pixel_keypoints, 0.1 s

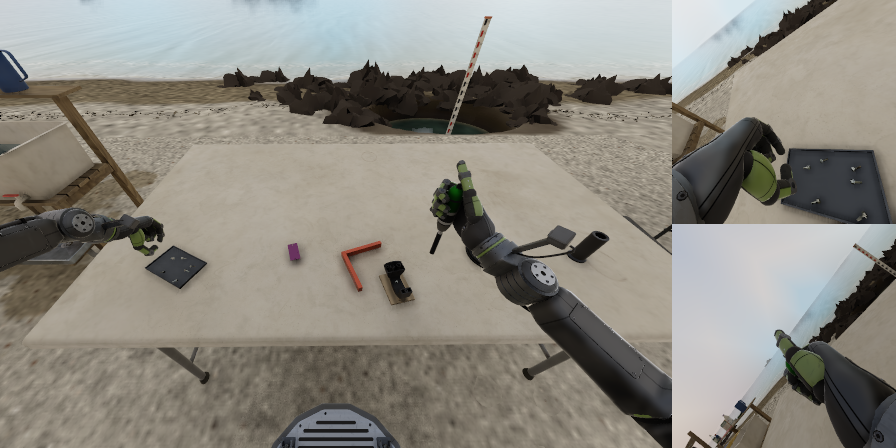R 175 -59 464, -93 -35 11, 35 -76 54, 0, tips 66 95 80, 22 45 81, 6 36 72, -11 34 69, -29 47 76. L -512 64 687, 11 70 71, 8 70 -71, 7, tips 17 -31 106, 18 -62 108, 6 -44 75, -10 -41 66, -21 -40 59. Base. Head 0 45. Camera 590, 0 -71 -71

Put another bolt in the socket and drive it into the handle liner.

R649485499587459500589448500t498501500i500500498m500501498r500501499l500501500 L294491507324538511326530502t500499499i501506498m500500498r500500500l500500499 B500500500
